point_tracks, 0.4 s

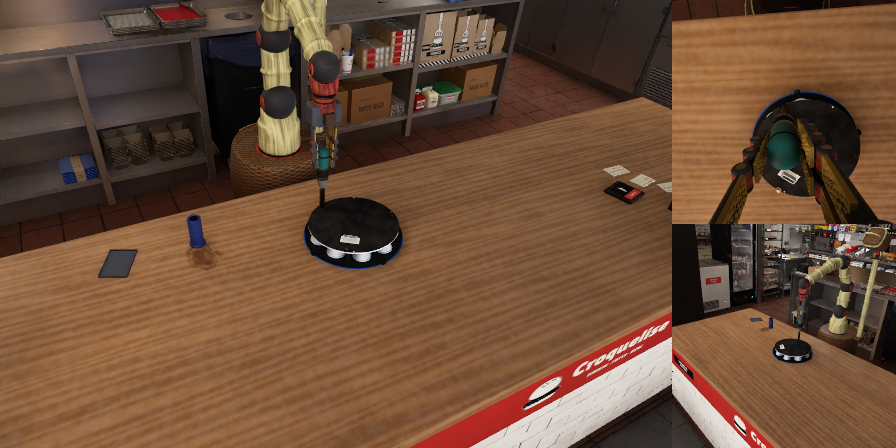R -39 -190 1507, -3 80 60, 90 -24 37, 35. Base. Camera 988, 3 -79 -61
0: (322.6, 121.0, 1.435)
1: (313.3, 160.3, 1.497)
2: (330.3, 156.6, 1.517)
base: (0.000, 0.000, 0.000)

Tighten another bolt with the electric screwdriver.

0: (322.6, 122.0, 1.437)
1: (318.7, 160.0, 1.505)
2: (324.9, 158.7, 1.513)
